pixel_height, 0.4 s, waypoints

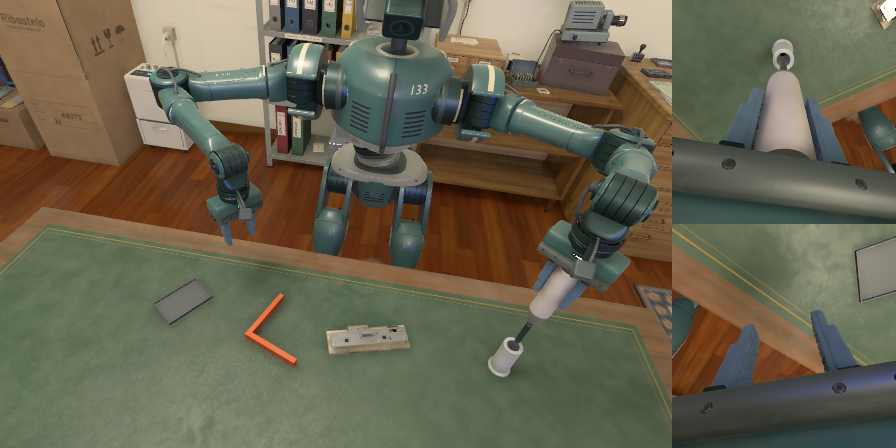R -191 663 667, -1 100 1, -76 0 -64, 50. L 407 524 416, -3 100 -1, -64 -1 76, 37. Base. Camera 796, 4 68 73, 100 -6 0

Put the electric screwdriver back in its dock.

R239233132 L540307225499500499490 B500500500
